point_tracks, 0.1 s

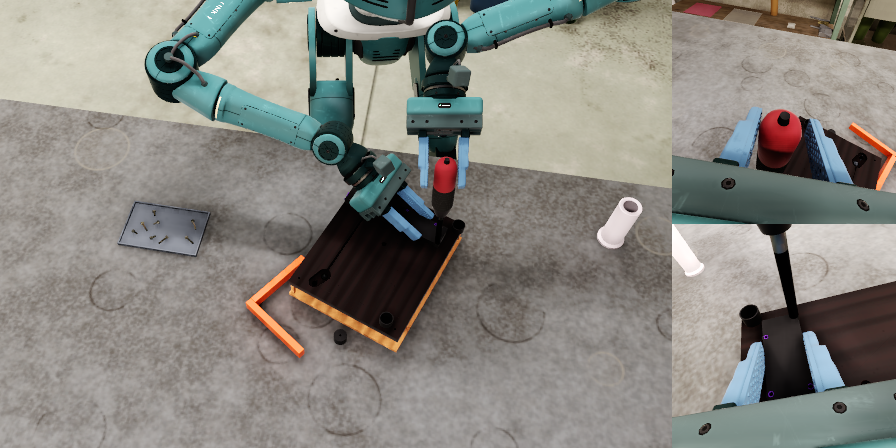R 146 -1 1195, 73 66 20, -52 72 -46, 38. L 159 -66 1016, -4 99 -12, -99 -2 14, 44. Base. Camera 1830, 0 -54 -84
0: (369.3, 176.7, 1.172)
1: (426.2, 210.7, 1.209)
2: (410.8, 234.6, 1.182)
10: (443.5, 100.4, 1.030)
11: (420.3, 178.5, 1.020)
12: (463.7, 179.0, 1.011)
base: (0.000, 0.000, 0.000)

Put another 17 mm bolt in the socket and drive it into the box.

0: (365.9, 175.7, 1.174)
1: (419.9, 213.9, 1.208)
2: (409.0, 230.2, 1.189)
10: (443.0, 100.0, 1.030)
11: (419.8, 178.0, 1.021)
12: (463.1, 178.6, 1.012)
